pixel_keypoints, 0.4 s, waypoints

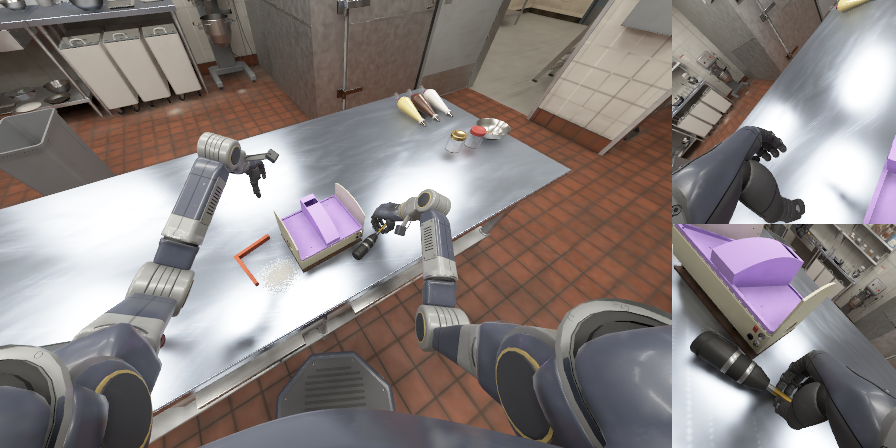R 160 20 795, 0 59 80, -75 -53 39, 7, tips 16 39 123, 21 60 125, 4 61 125, -13 60 122, -28 60 109. L -243 -126 719, 0 59 80, 7 80 -59, 69, tips 15 -4 124, 21 -89 125, 4 -89 125, -12 -90 121, -28 -91 109. Base. Camera 675, 0 -59 -80

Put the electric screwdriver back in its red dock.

R553476495548511498544507493t500506498i500496499m500498499r500499499l501499500 L412393500422457496426425504t500500500i500500500m500499500r500500500l500501500 B500500500
